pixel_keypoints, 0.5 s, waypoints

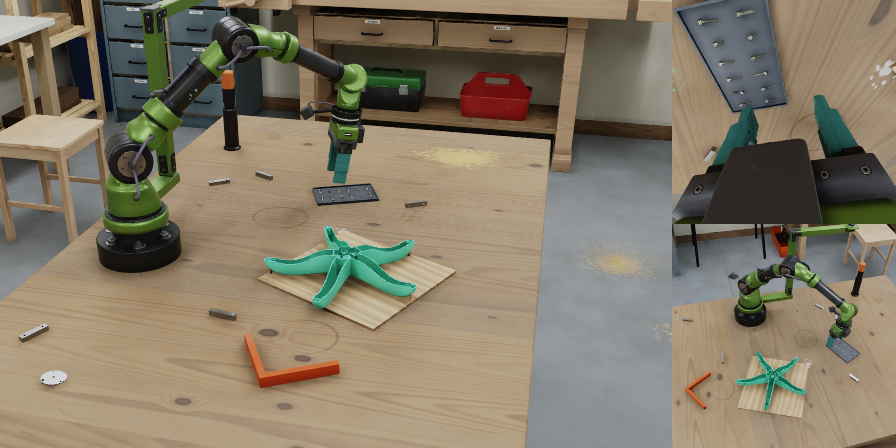R 2 -120 1917, -15 90 40, 18 42 -89, 65. Camera 809, -1 -90 -44

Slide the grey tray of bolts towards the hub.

R509377511507445500510452525
